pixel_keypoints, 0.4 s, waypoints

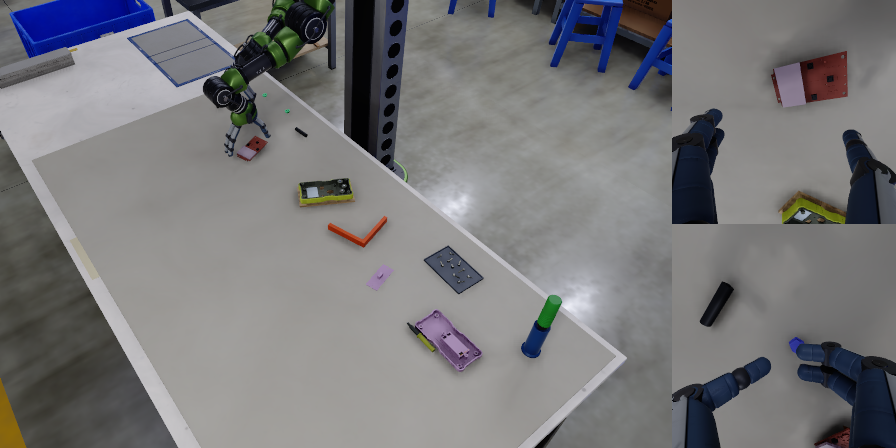R -364 -442 2062, -5 68 73, 99 10 -3, 24, tips 0 -21 129, 12 20 131, -12 20 131. L -294 -273 1843, 1 69 72, 81 -43 40, 126, tips 0 75 145, 12 -74 147, -12 -74 147. Base. Camera 1995, 0 -69 -73

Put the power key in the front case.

R404290497400332496414333498t500500500i500501500m500501500 B500500500
